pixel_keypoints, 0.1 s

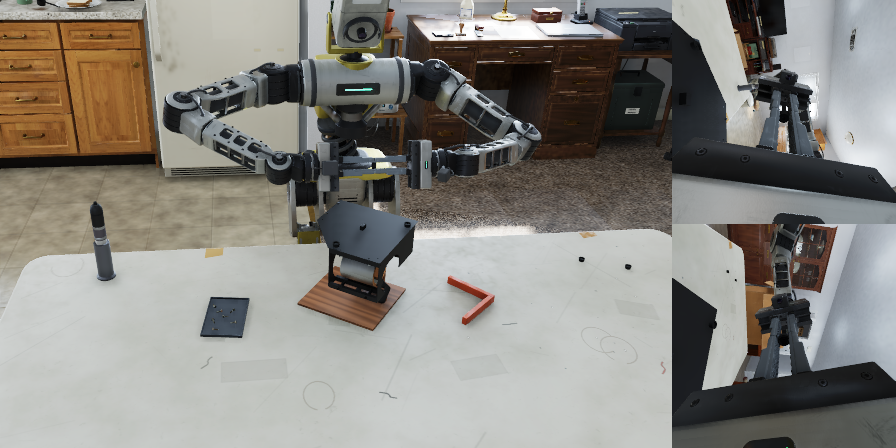R 76 -136 1653, 99 -4 12, -1 -99 -17, 15. L 101 -136 1656, -99 4 -13, -2 -99 -17, 14. Base. Camera 1037, 3 -87 -49

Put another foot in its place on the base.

R482414500533418500533405501 L592409499541396499541426501
